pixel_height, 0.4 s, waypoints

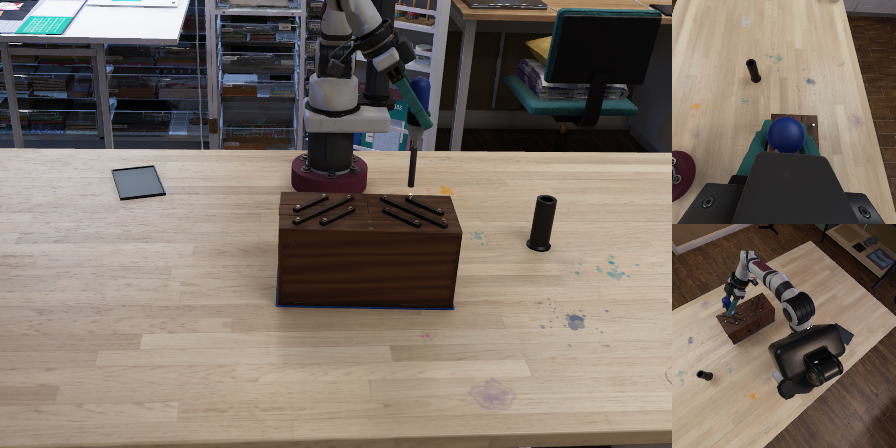R 170 495 1297, 57 82 -1, -1 0 -100, 35. Camera 808, 2 48 88, 100 -4 0

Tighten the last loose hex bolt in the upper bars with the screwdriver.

R422122302500500500490
